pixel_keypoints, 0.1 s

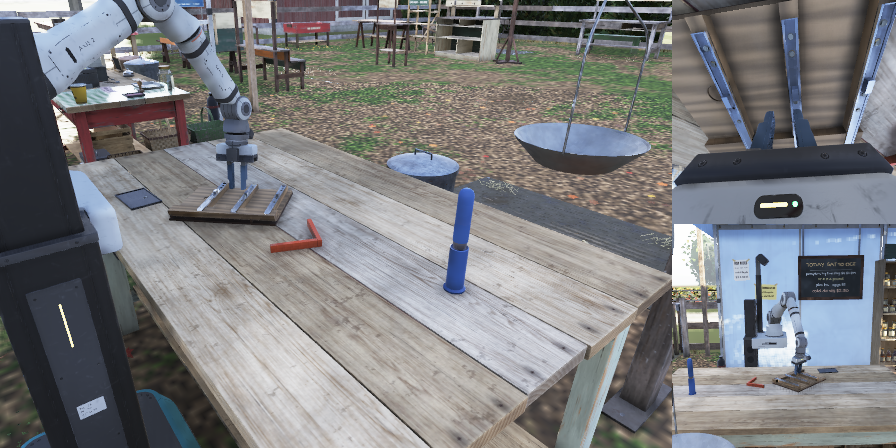R -293 -116 1400, -4 96 28, 99 8 -14, 25. Base. Camera 578, 0 -90 -44

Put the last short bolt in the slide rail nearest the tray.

R393375511382434505399436501 B500500500
